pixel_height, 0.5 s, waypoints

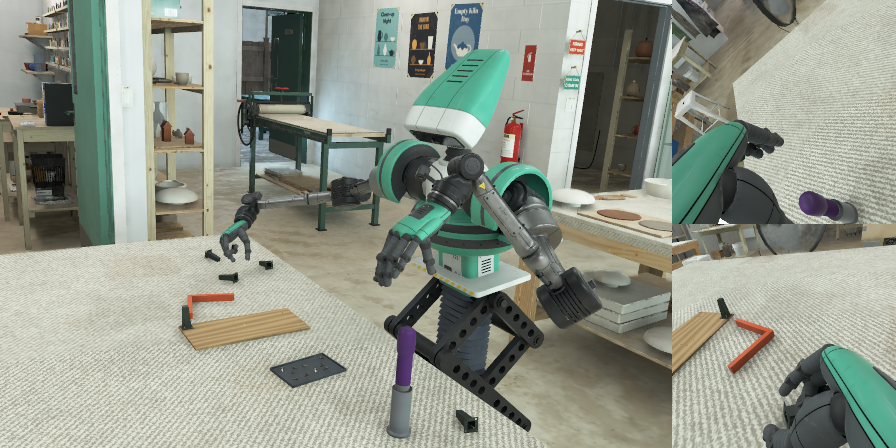R -272 609 1866, 38 71 -60, -84 0 -54, 20, tips 15 22 124, 15 71 125, 7 44 74, -10 40 66, -21 39 59. L 149 371 1093, 0 100 0, 87 0 49, 96, tips 15 12 123, 21 -106 124, 4 -106 125, -13 -107 122, -28 -104 102. Base. Camera 686, 1 25 97, 100 -5 0

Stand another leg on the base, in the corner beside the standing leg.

R239256076500500500499t500500500i500500500m500500500r500500499l501500500 L405271316500500500500 B446422500
